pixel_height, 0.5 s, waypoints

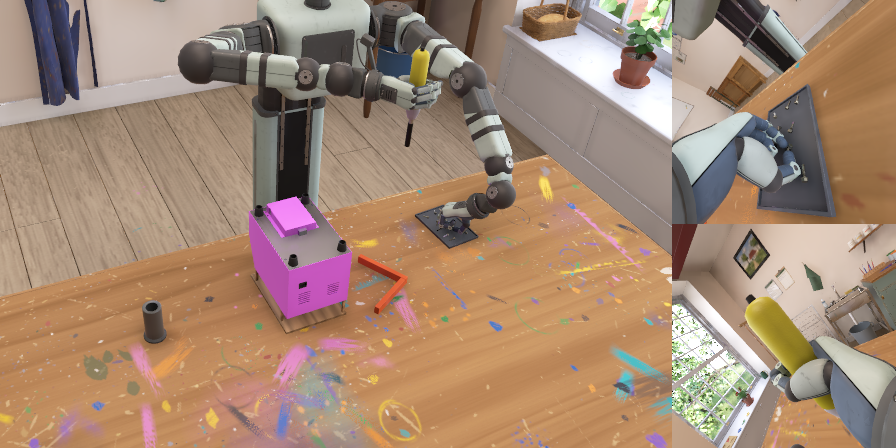R 257 734 1370, 94 -1 34, 34 -1 -94, 0, tips 13 37 102, 18 40 104, 6 39 103, -10 37 100. L 379 1218 1498, -5 100 2, 87 5 -49, 1, tips 15 -30 89, 16 -50 91, 5 -36 61, -9 -34 55. Base. Camera 1218, 4 63 78, 100 -7 0

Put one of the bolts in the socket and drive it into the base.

R436085484500500501500t506521490i497474481m498495496r500500500 L449230000500500500499t501495499i501505499m500500494r500500496 B500500500
